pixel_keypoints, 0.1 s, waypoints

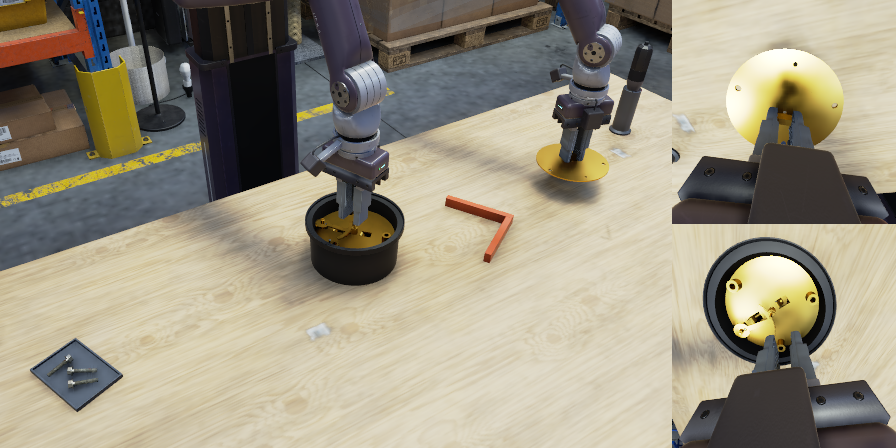R 28 -19 1056, -1 78 62, 81 37 -45, 19. L 470 -141 1293, 1 79 62, -98 12 -14, 17. Base. Camera 1517, 0 -79 -62

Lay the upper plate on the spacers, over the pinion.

R519387500507475500526487500 L748306496729389497739388496 B500500500
